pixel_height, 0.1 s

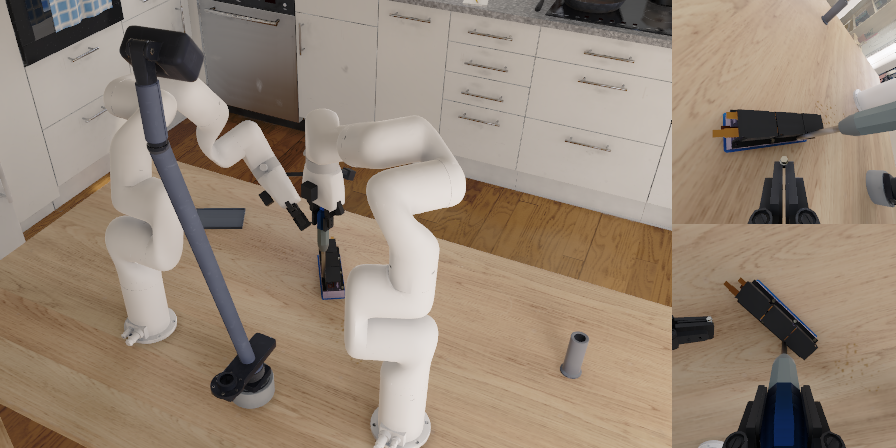R -34 1019 1397, -1 100 1, 74 1 -67, 29. L -94 1113 1514, 56 63 -54, -8 -61 -79, 2. Camera 1240, 0 60 80, 100 0 0

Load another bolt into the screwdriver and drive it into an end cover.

R322219215499500500471 L309226119515525471498
